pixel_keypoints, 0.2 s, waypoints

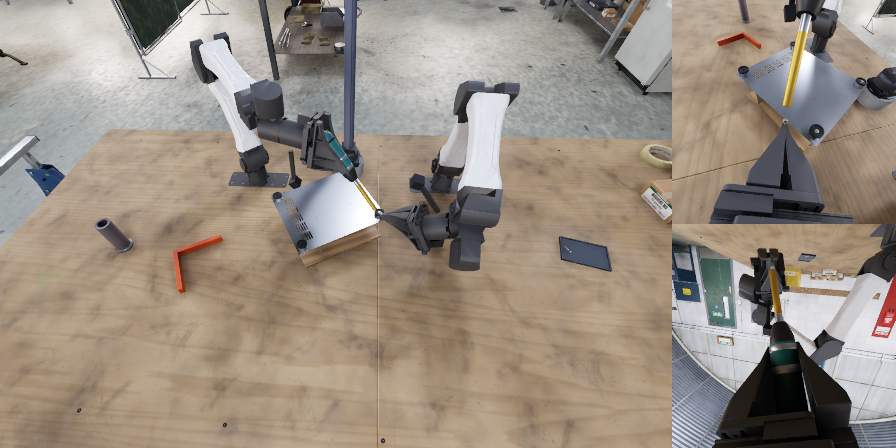R 18 -127 684, 95 28 -10, 25 -56 79, 33. L 115 -18 729, -79 9 61, 43 -63 64, 0. Camera 719, -4 -62 -78

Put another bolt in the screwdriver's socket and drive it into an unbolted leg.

R456392499505419505510407494 L596478500549483501546491501
